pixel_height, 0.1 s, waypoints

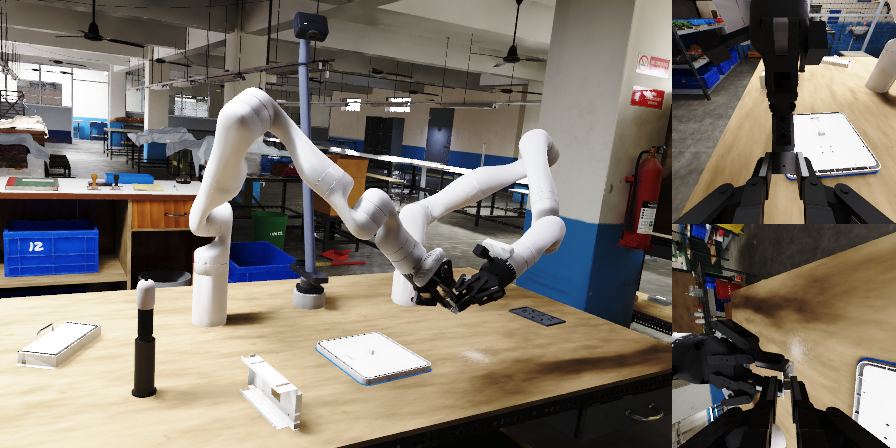R 285 366 1209, 66 64 39, -56 77 -32, 14. L 326 380 1233, -77 50 -41, -47 0 88, 25. Camera 551, 1 18 98, 100 -8 0

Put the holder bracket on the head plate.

R445296184500500500486 L459300170500500500475
